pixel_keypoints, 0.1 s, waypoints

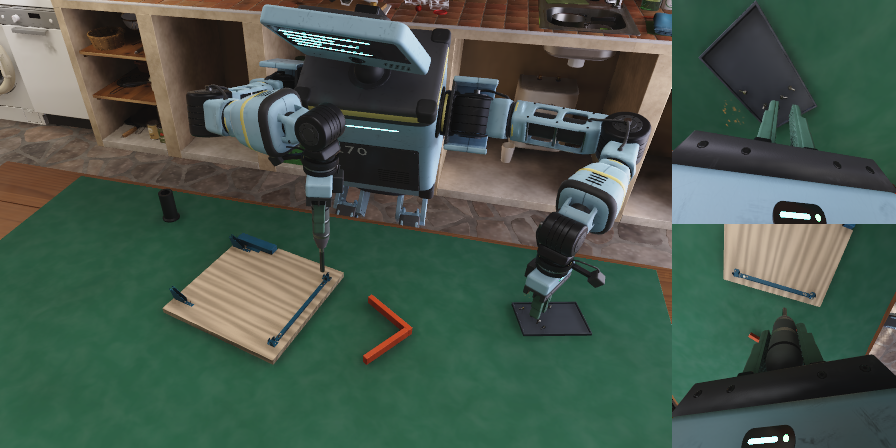R -33 -7 1061, -2 80 61, 2 -61 80, 35. L 441 186 1147, 1 80 60, -73 42 -54, 17. Base. Camera 889, -1 -80 -60

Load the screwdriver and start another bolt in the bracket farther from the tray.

R483416499482503503483482496 L713568502696636500705621503 B500500500
